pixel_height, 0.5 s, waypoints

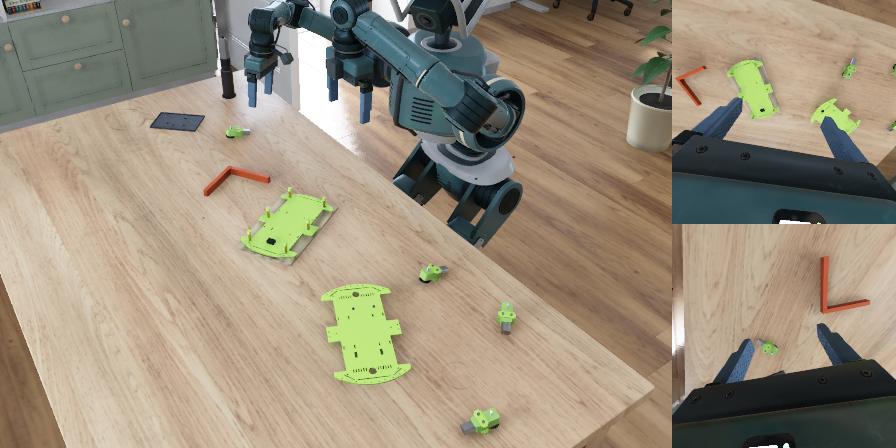R -210 827 1641, -10 99 -4, -35 -8 -93, 88. L 26 664 1269, 0 100 0, 55 0 -83, 110. Base. Camera 1017, 0 61 79, 100 0 0

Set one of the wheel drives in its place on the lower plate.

R244105120488572504500 L347105353 B500500500
